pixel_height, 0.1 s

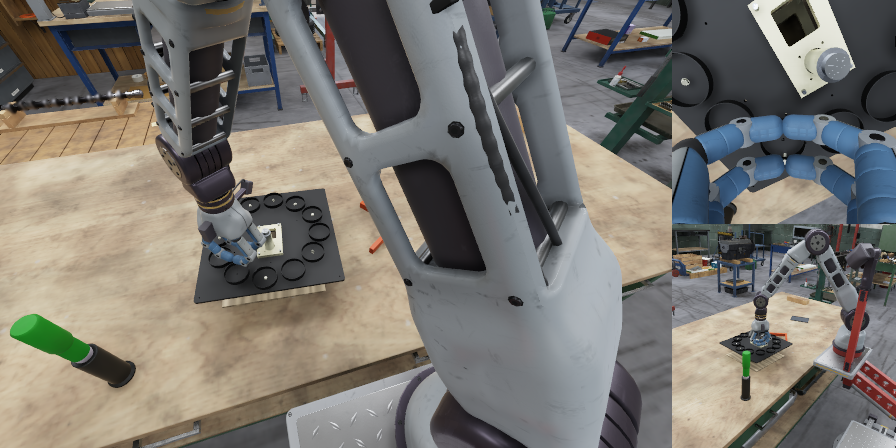R -202 487 353, 0 100 -1, 94 -1 -34, 0, tips 18 -7 130, 18 6 129, -18 8 130, -18 -8 131. Base. Head -16 48. Camera 614, 0 74 67, 100 0 0

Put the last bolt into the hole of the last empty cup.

R241260106500506501500t500502500i500499500m500497498r500504498 B500500500
